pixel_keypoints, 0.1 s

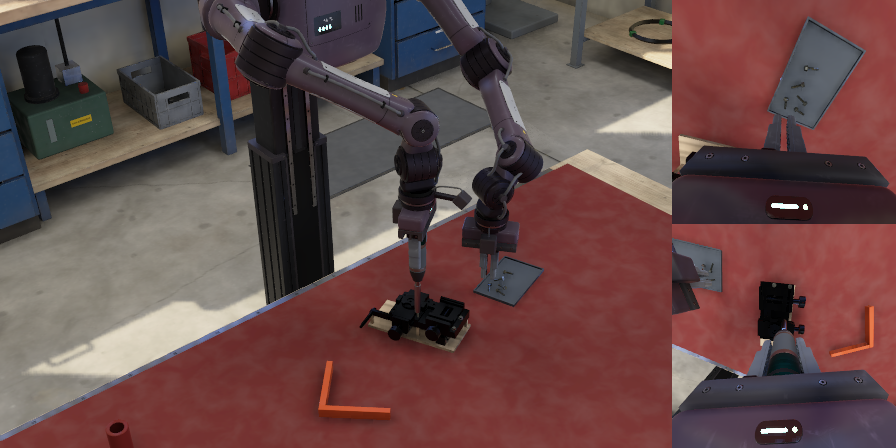R 157 61 1807, 6 83 55, -31 54 -78, 34. L 321 101 1983, 5 83 56, 96 11 -25, 8. Base. Camera 1263, -5 -83 -56

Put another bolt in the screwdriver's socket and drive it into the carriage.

R580468501582542493579551508 L653500500658571500642569500 B500500500
